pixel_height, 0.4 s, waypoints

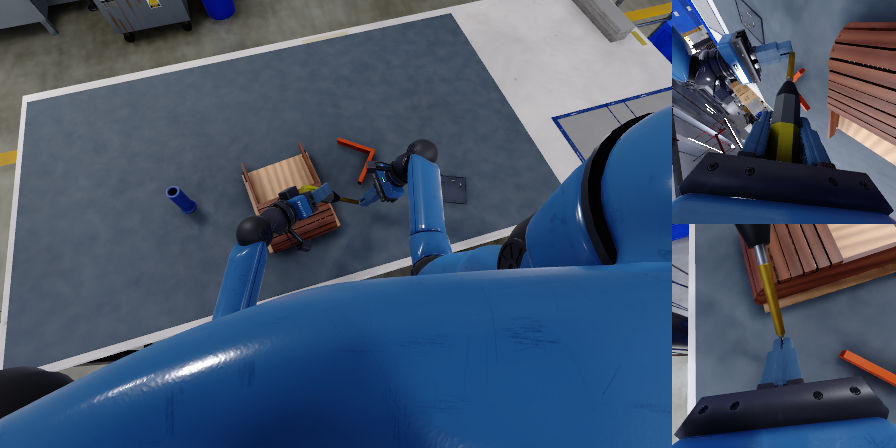R 86 819 397, -55 81 -17, -28 1 96, 2. L -42 702 368, 56 47 68, -74 66 14, 38. Base. Camera 880, 0 93 37, 100 0 0

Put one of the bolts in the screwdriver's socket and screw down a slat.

R364200062500500500499 L319191179500500500490 B500500500
